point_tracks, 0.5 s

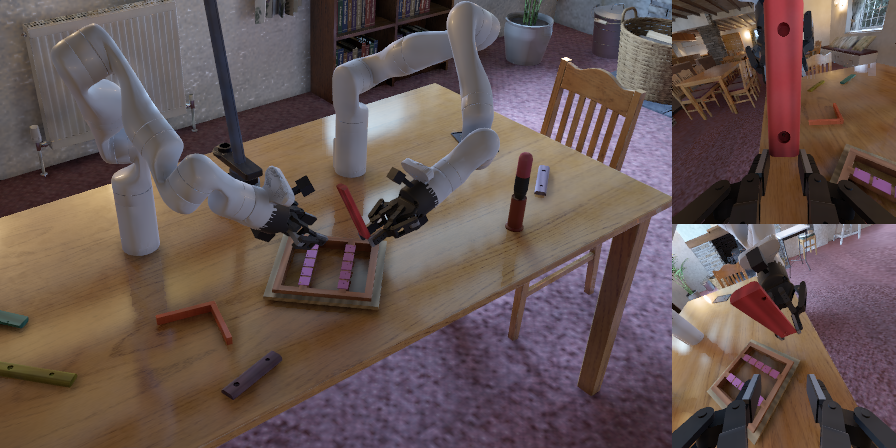R -47 9 1535, 63 25 73, 41 70 -59, 50. L 79 19 1623, -76 59 -26, -52 -33 79, 31. Camera 1126, 2 -83 -55
0: (268.3, 211.7, 1.447)
1: (304.2, 215.1, 1.555)
2: (318.0, 240.1, 1.515)
10: (415.7, 198.4, 1.654)
11: (366.1, 228.0, 1.643)
12: (379.9, 236.3, 1.603)

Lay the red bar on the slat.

0: (254.6, 223.6, 1.454)
1: (275.4, 251.7, 1.561)
2: (275.8, 277.4, 1.513)
10: (385.2, 200.6, 1.650)
11: (356.1, 247.9, 1.676)
12: (358.7, 251.0, 1.658)
